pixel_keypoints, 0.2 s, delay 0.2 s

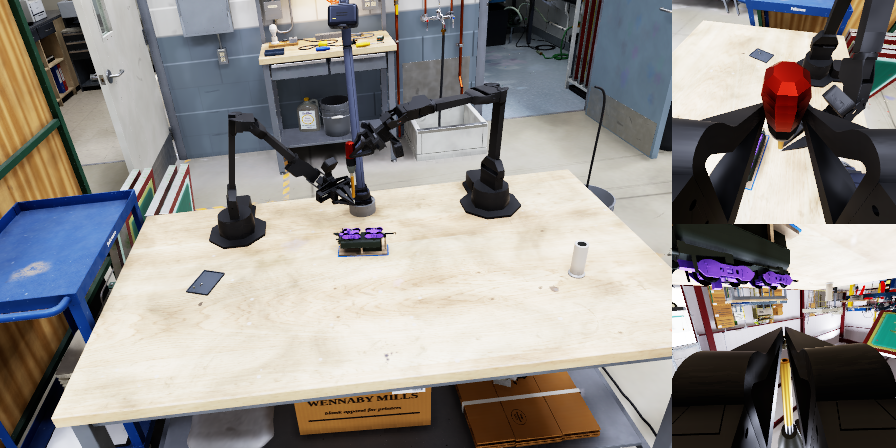R 55 -75 1773, 68 49 -55, 73 -41 55, 2. L 53 -225 1674, -77 61 22, -15 -50 85, 30. Camera 1003, -9 -85 -52

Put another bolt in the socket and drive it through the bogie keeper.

R492442500514466501516465498 L544359501514392499517399504
